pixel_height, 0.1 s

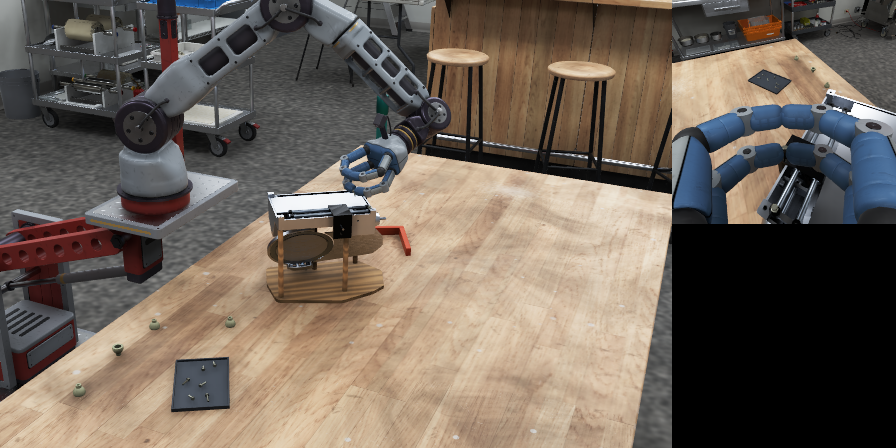R 40 575 1511, -67 38 -64, -69 1 72, 0, tips 18 -7 129, 18 5 129, -18 9 131, -18 -8 131. Base. Camera 825, 1 40 92, 100 -2 0

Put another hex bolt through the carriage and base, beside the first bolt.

R356182249493482507500t500505497i500493496m500489493r500510494
